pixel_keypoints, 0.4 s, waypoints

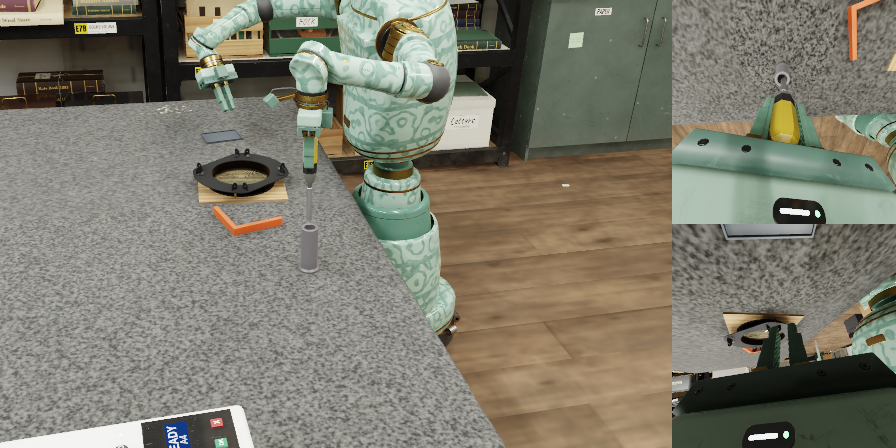R -320 -348 2418, 36 93 -7, 79 -27 55, 12. L -57 -140 1745, -4 88 47, 4 -47 88, 29. Base. Camera 975, 4 -88 -47

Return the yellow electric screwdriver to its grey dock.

R378269500 L475329500475403497474414502
